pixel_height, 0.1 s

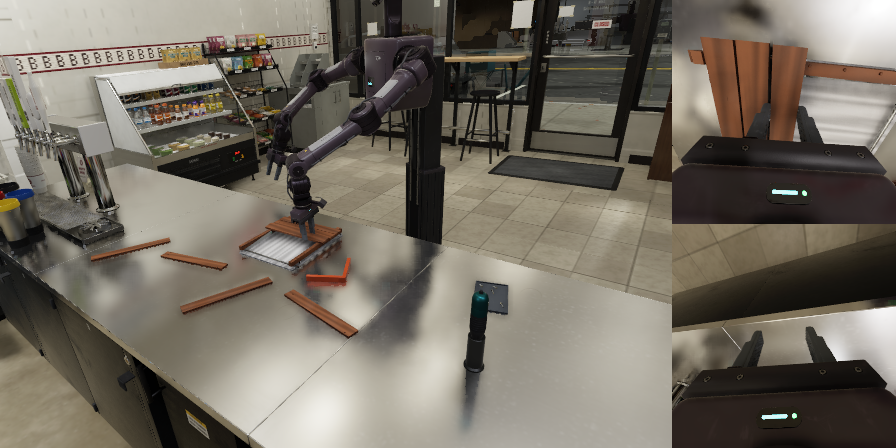R -356 637 2011, -34 94 -5, 65 19 -74, 60. L -147 699 1447, 6 99 9, -57 11 -82, 37. Base. Camera 751, -2 42 91, 100 6 0

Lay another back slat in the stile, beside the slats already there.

R271174114 L307233052500500500514 B500500500
